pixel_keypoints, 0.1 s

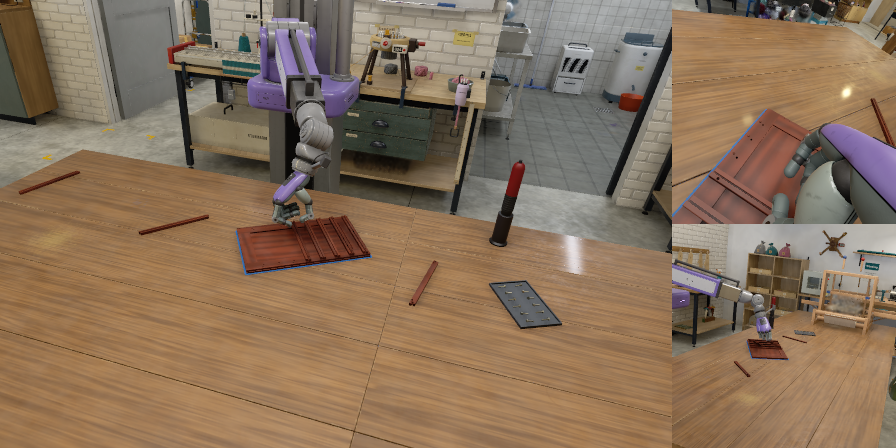R -98 5 1147, 24 92 31, -92 31 -22, 6, tips 18 30 104, 18 65 105, 6 36 86, -9 31 78, -18 32 70. Base. Camera 663, 5 -85 -52

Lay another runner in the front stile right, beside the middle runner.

R436438477457501485445509479t500500500i500499500m500500500r500499500l500500500 B500500500
